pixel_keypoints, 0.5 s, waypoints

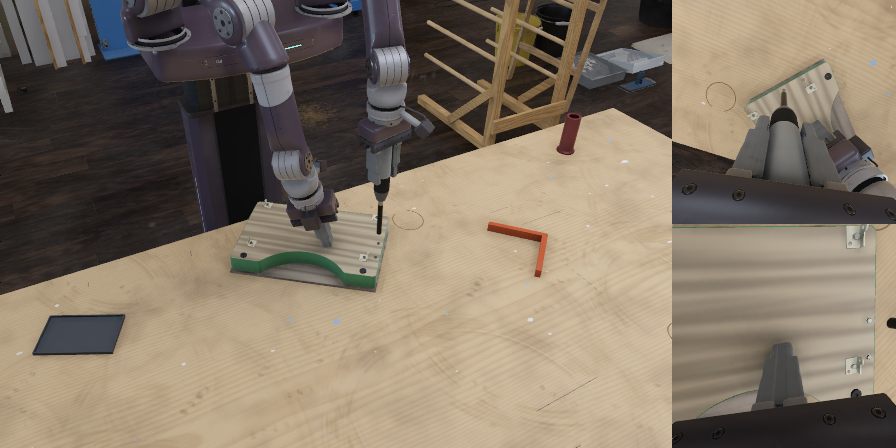R -20 32 1317, 28 66 69, 96 -13 -26, 0. L 91 -100 1212, 1 78 62, -78 39 -49, 32. Base. Camera 899, -1 -78 -62

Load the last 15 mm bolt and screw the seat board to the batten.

R472463500485521500494520500 L547354509537439511552428506 B500500500
